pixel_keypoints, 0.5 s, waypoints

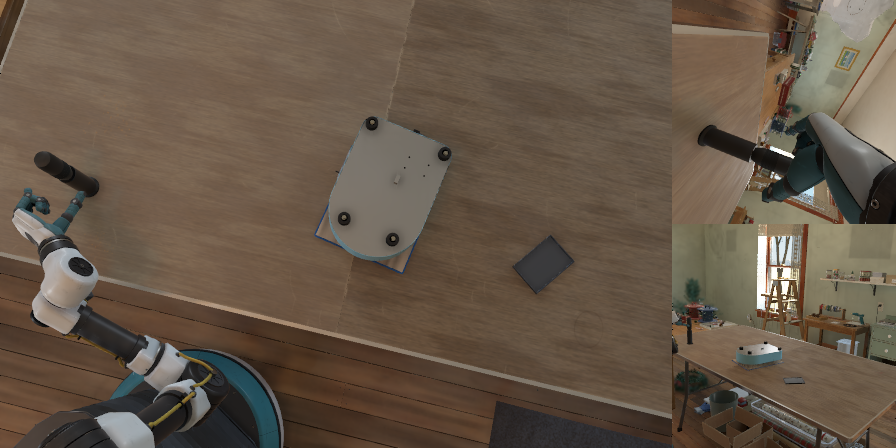R -554 -56 1123, 5 -80 60, -100 -6 1, 62, tips 15 -6 124, 15 99 126, 7 43 74, -10 41 66, -21 39 59. Base. Camera 1259, 0 -19 -98

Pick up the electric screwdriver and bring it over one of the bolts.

R203533516235450499198451500i500500500m500500500r500500500l500500500 B500500500
